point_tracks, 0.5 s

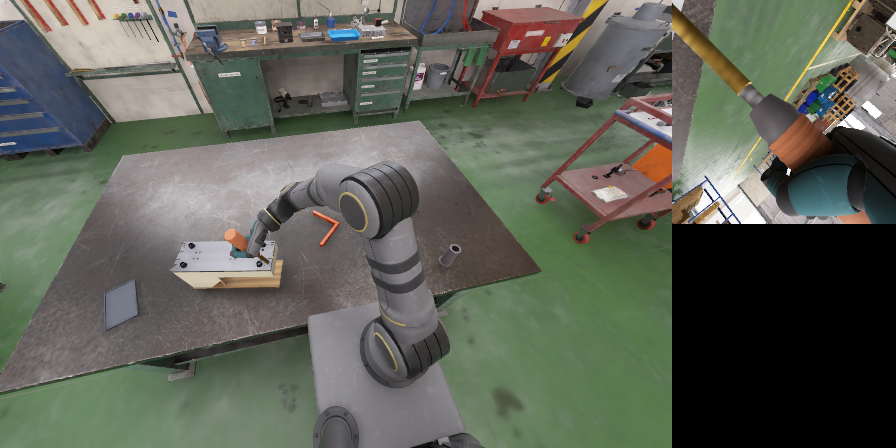R -276 64 569, -98 16 12, 10 92 -37, 0, tips 30 55 85, 16 30 60, 4 29 59. Base. Camera 1549, 0 -59 -81
0: (271.0, 241.1, 0.554)
1: (226.7, 244.3, 0.572)
2: (226.1, 251.9, 0.565)
3: (0.030, 0.055, 0.085)
4: (0.016, 0.030, 0.060)
5: (0.004, 0.029, 0.059)
base: (0.000, 0.000, 0.000)

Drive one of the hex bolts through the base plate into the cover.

0: (270.6, 242.8, 0.557)
1: (226.6, 246.0, 0.576)
2: (226.0, 253.6, 0.568)
3: (0.028, 0.058, 0.083)
4: (0.018, 0.038, 0.046)
5: (0.005, 0.039, 0.047)
